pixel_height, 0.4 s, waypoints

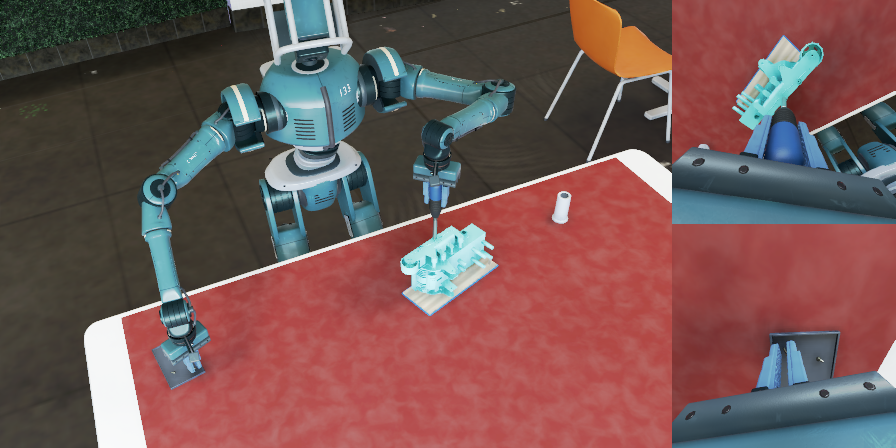R -470 1428 1052, 0 100 0, -75 0 -67, 10. L 179 1168 1354, 1 100 1, -92 0 40, 35. Base. Camera 1454, -5 67 74, 100 7 0

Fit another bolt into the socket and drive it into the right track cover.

R193364026500500500501 L435199284500500500490 B500500500
